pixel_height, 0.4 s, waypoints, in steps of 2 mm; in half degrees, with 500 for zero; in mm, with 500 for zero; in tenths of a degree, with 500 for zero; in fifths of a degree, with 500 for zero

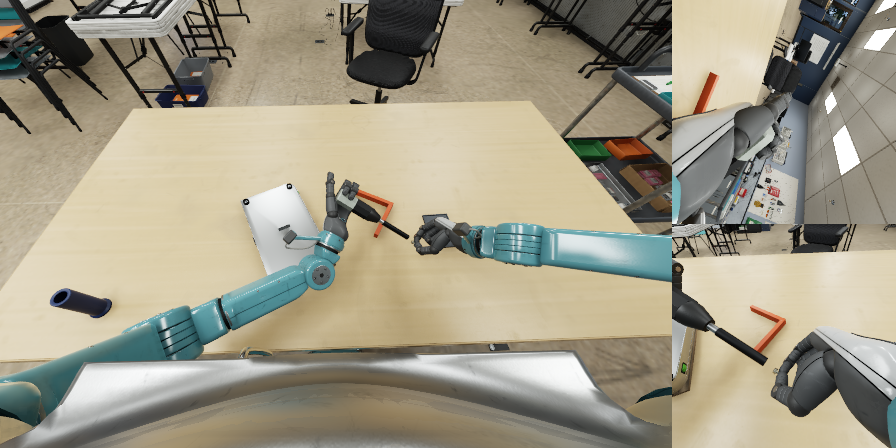R 195 525 268, -65 75 -9, 21 30 93, 0, tips 18 39 106, 19 51 108, 6 45 62. L 45 376 356, 46 -80 39, -11 -49 -87, 0, tips 66 -94 80, 22 -43 78, 5 -40 76. Base. Head -1 58. Camera 1368, 0 85 53, 100 0 0

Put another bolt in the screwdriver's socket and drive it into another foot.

R413244422t501509496i502490494m500499501 L359179495500500500500t498499500i501499495m500498494
